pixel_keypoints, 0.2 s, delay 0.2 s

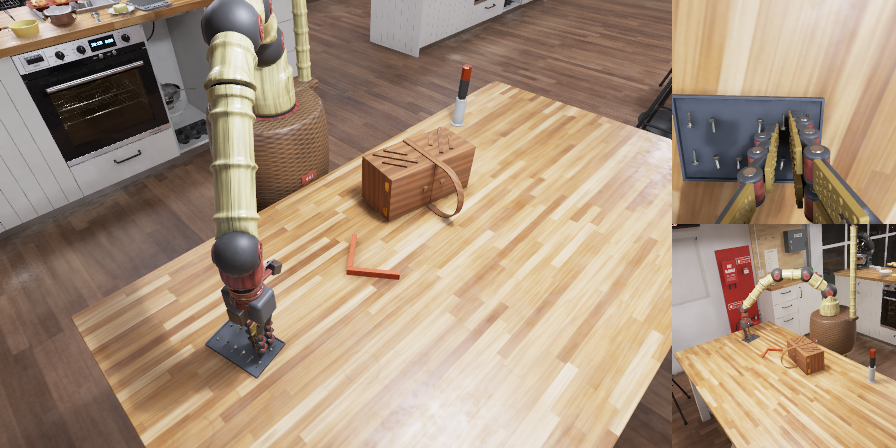R -161 253 927, 2 74 67, 87 32 -37, 11. Base. Camera 1587, -2 -74 -67

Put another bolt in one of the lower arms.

R415624500419672499429679501
